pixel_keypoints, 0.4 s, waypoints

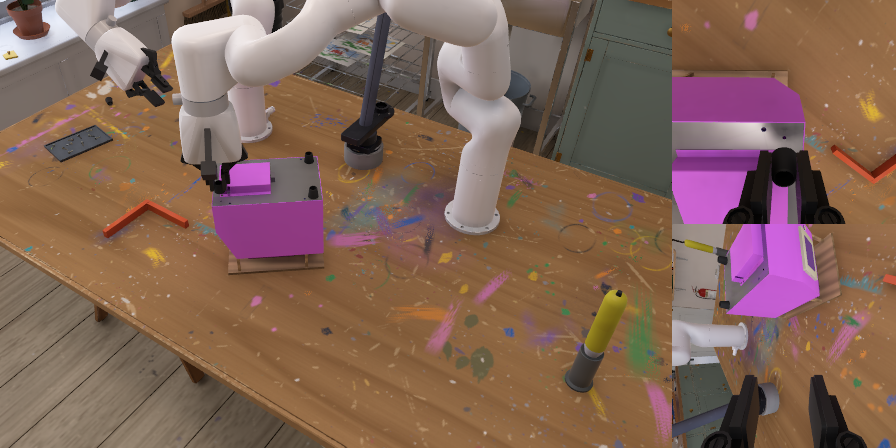R -389 -290 1326, 70 71 -2, -58 59 57, 34. L -219 -88 1128, -1 74 67, -99 7 -8, 16. Camera 928, 1 -75 -66

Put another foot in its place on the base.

R272224541308284551304295562 L373344500376427501387426500
